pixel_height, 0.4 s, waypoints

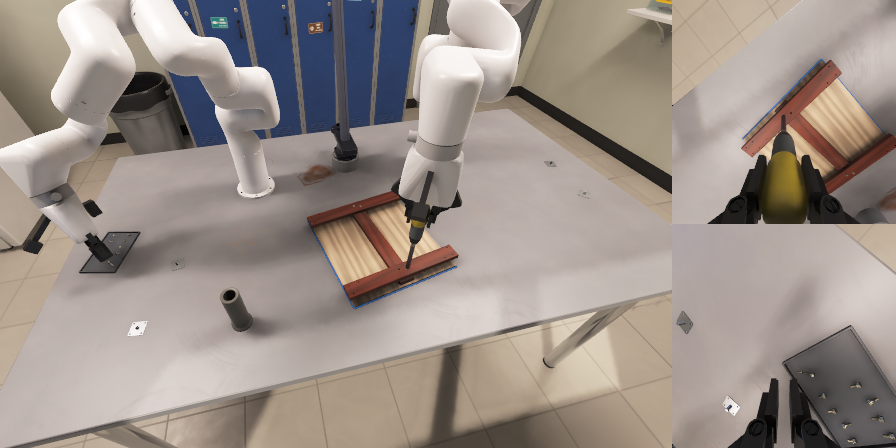R -613 591 505, 25 94 -23, -76 34 56, 11. L 167 433 461, -1 100 1, -93 -1 37, 34. Camera 658, -1 71 71, 100 2 0

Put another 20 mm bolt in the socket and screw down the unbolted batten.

R102248073528546481500 L419214218500500500466
